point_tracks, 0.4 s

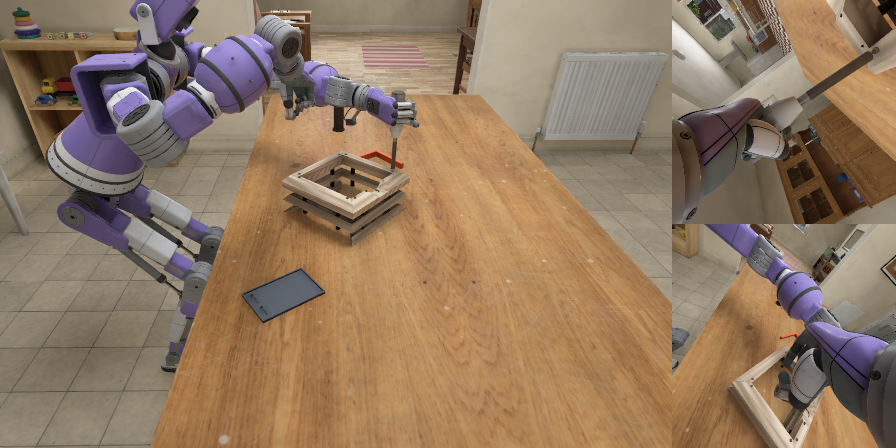R -93 -245 1021, 0 83 56, 30 -53 79, 2, tips 17 34 106, 18 60 108, 6 43 74, -10 40 66. L 212 -271 1081, 99 -1 12, -10 -59 80, 0, tips 35 -64 102, 20 -38 68, 6 -37 67, -9 -33 62. Base. Camera 638, 1 -83 -56
0: (292.3, 65.0, 0.954)
1: (293.1, 119.7, 1.012)
2: (296.7, 116.4, 1.030)
3: (0.017, 0.034, 0.106)
4: (0.018, 0.060, 0.108)
5: (0.006, 0.043, 0.074)
6: (-0.010, 0.040, 0.066)
10: (373.0, 112.4, 1.067)
11: (419.7, 111.8, 1.089)
12: (421.8, 114.9, 1.073)
13: (0.035, -0.064, 0.102)
14: (0.020, -0.038, 0.068)
15: (0.006, -0.037, 0.067)
16: (-0.009, -0.033, 0.062)
base: (0.000, 0.000, 0.000)

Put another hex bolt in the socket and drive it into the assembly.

0: (297.3, 69.0, 0.951)
1: (297.8, 123.7, 1.009)
2: (300.4, 120.3, 1.027)
10: (371.9, 108.8, 1.063)
11: (418.8, 108.6, 1.086)
12: (420.9, 111.7, 1.070)
13: (0.034, -0.065, 0.102)
14: (0.020, -0.045, 0.059)
15: (0.006, -0.046, 0.058)
16: (-0.010, -0.043, 0.052)
